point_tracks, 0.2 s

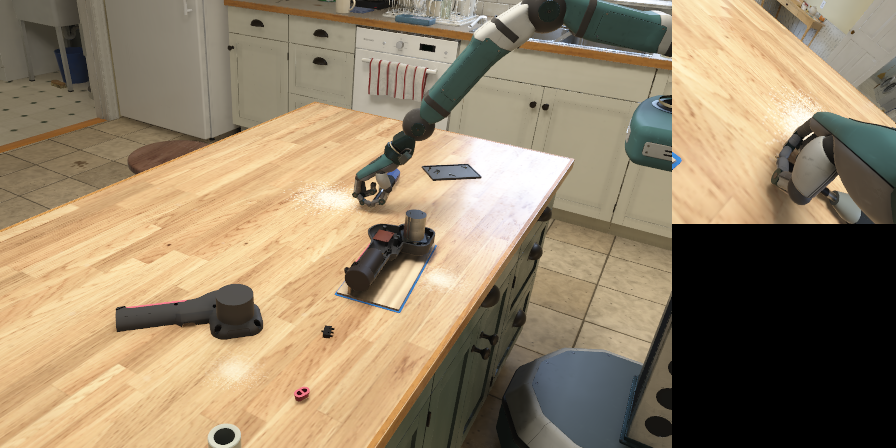R 88 -41 1443, 3 95 31, -93 -9 37, 0, tips 18 39 106, 19 52 108, 7 45 63. Base. Camera 653, 4 -88 -47
0: (369.9, 159.0, 1.406)
1: (374.1, 206.7, 1.439)
2: (366.5, 206.0, 1.447)
3: (0.018, 0.039, 0.106)
4: (0.019, 0.052, 0.108)
5: (0.007, 0.045, 0.063)
base: (0.000, 0.000, 0.000)

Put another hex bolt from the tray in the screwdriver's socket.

0: (365.6, 159.1, 1.409)
1: (374.5, 206.3, 1.439)
2: (367.0, 206.3, 1.448)
3: (0.018, 0.042, 0.105)
4: (0.020, 0.047, 0.105)
5: (0.007, 0.045, 0.064)
